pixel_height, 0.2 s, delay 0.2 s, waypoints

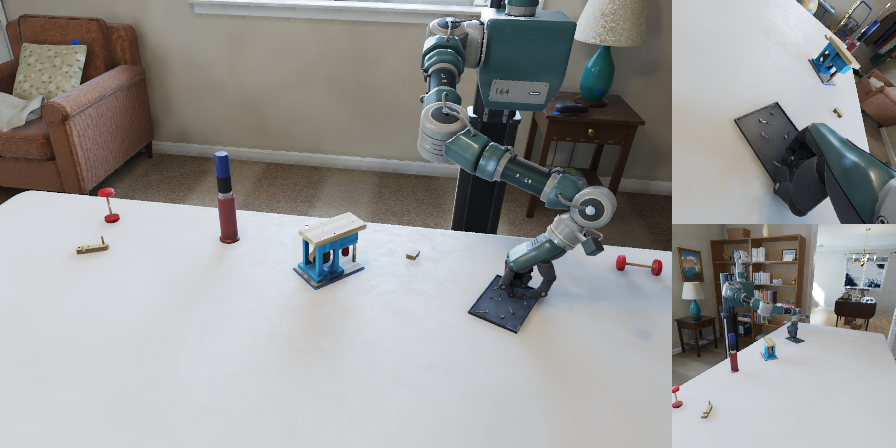R 382 657 825, 9 99 -7, -98 11 19, 0, tips 18 37 107, 19 57 108, 6 44 74, -10 40 66, -21 39 59. Base. Camera 662, 1 51 86, 100 -1 0

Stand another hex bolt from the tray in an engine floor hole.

R523300000500498500500t500500500i500500500m500499500r500500500l500500500 B500500500
